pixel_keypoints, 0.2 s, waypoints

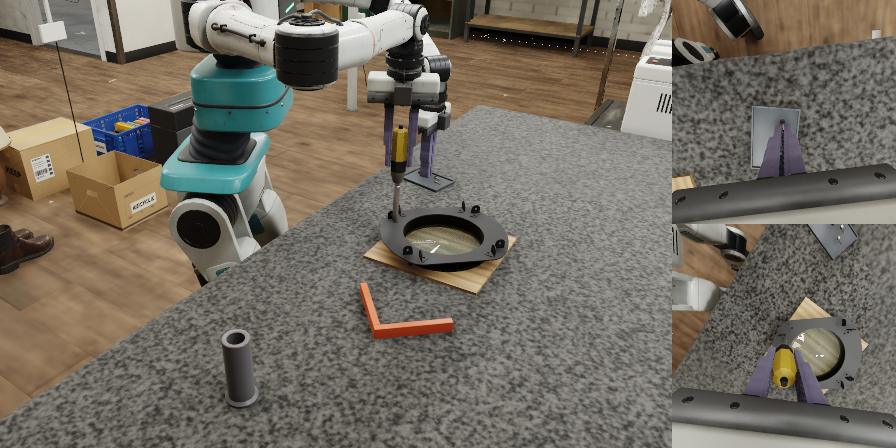R 123 -127 1167, 0 87 49, 99 5 -8, 29. L 227 -133 1502, 0 87 50, 55 -41 73, 3. Base. Camera 1400, 0 -87 -49

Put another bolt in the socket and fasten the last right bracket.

R565319502551406502571408503 L592354500589419498587422502 B500500500
